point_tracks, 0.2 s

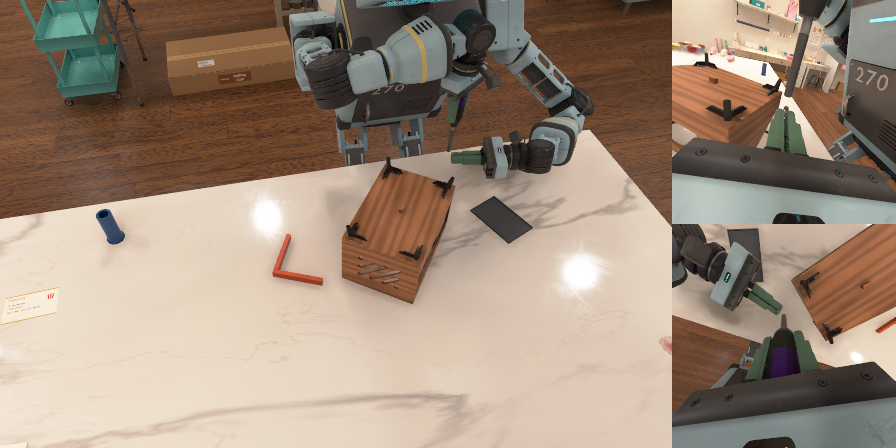R 286 -263 1196, 1 64 77, -69 56 -46, 29. L 311 -172 1303, -99 0 10, 6 -76 64, 3. Base. Camera 1082, -1 -65 -76
0: (464.4, 68.2, 1.104)
1: (460.9, 107.9, 1.207)
2: (448.9, 117.2, 1.185)
10: (502.3, 156.1, 1.291)
11: (454.4, 154.0, 1.310)
12: (455.2, 159.9, 1.296)
base: (0.000, 0.000, 0.000)

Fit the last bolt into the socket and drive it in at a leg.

0: (468.6, 69.5, 1.106)
1: (461.7, 111.7, 1.202)
2: (456.7, 115.6, 1.193)
10: (502.3, 156.0, 1.291)
11: (454.3, 153.6, 1.311)
12: (455.2, 160.2, 1.295)
